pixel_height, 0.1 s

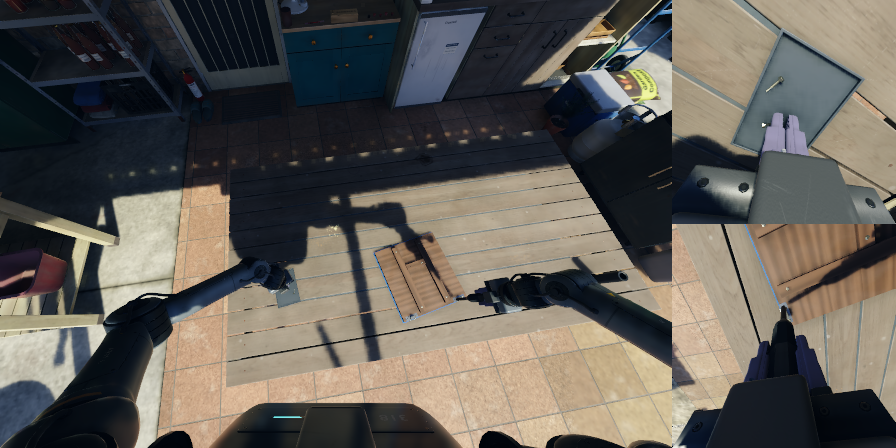R 498 800 44, 0 100 0, -15 0 99, 29. L -217 978 104, 0 100 -1, -83 -1 -55, 5. Base. Head 0 69. Camera 1002, 0 93 36, 100 0 0

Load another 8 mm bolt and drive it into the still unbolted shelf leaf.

R480296195500500500471 L284284019500500500502 B500500500
